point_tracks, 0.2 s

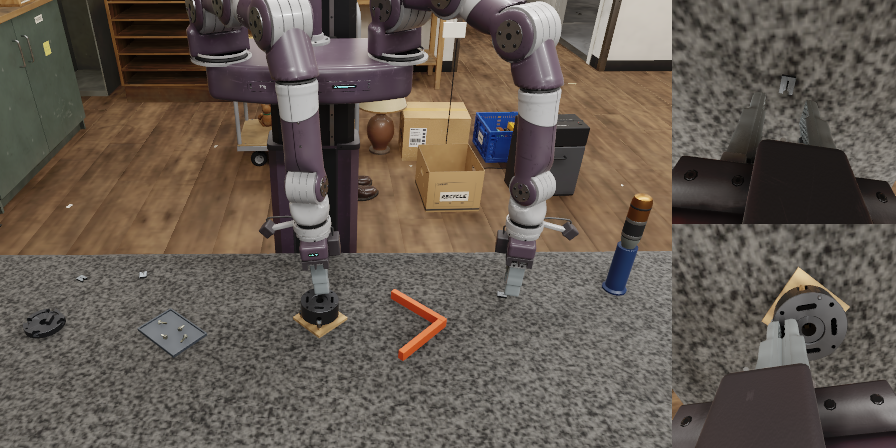R -28 121 1101, 11 85 52, -1 53 -85, 4. L 361 121 1153, 0 85 53, 25 -51 82, 36. Base. Camera 748, 0 -85 -53
0: (312.7, 233.4, 1.038)
1: (320.6, 280.9, 1.111)
2: (320.3, 288.5, 1.090)
10: (521.4, 232.9, 1.090)
11: (511.0, 274.0, 1.176)
12: (511.2, 290.3, 1.130)
base: (0.000, 0.000, 0.000)

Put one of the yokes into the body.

0: (312.8, 233.6, 1.037)
1: (320.8, 278.7, 1.117)
2: (320.2, 291.1, 1.084)
